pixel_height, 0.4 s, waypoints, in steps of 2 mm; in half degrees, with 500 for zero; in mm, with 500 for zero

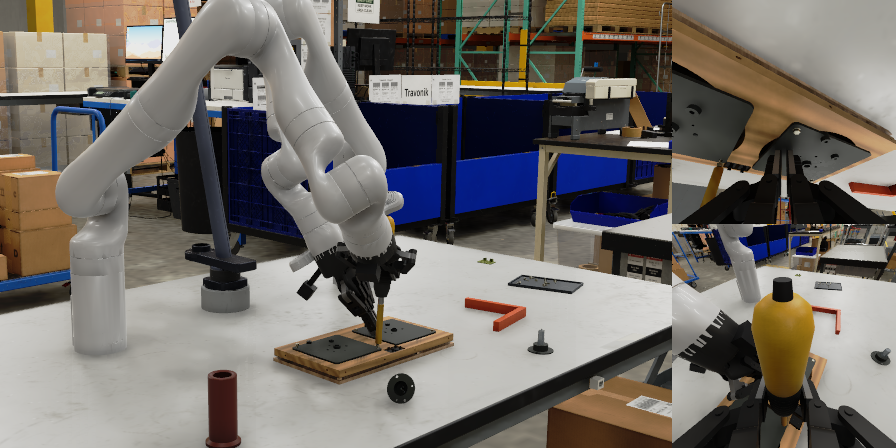R 80 352 1509, 20 56 81, 97 3 -26, 31. L 65 463 1592, 48 87 -13, 27 0 96, 5. Camera 1275, 0 18 98, 100 -1 0

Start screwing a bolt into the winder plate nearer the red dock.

R380271459500500500469 L370322402500500500502
